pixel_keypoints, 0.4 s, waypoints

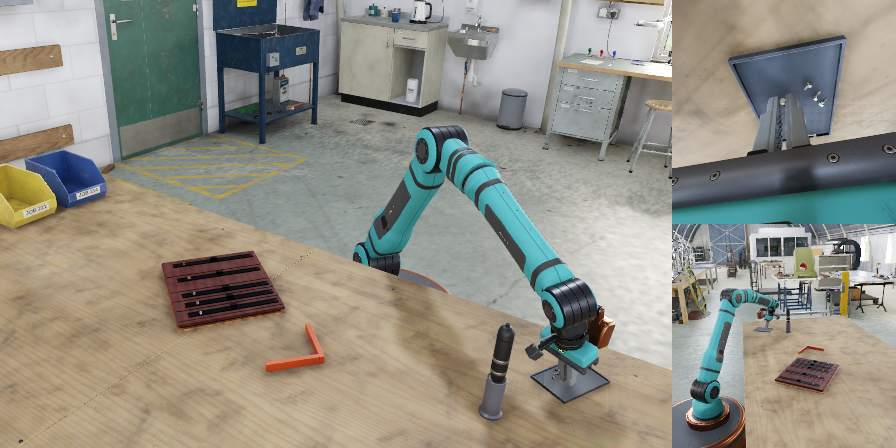R 505 333 1298, 21 80 57, -54 -39 74, 6. Base. Camera 858, 5 -90 -43

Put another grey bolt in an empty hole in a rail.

R735656517736727504733718502 B500500500
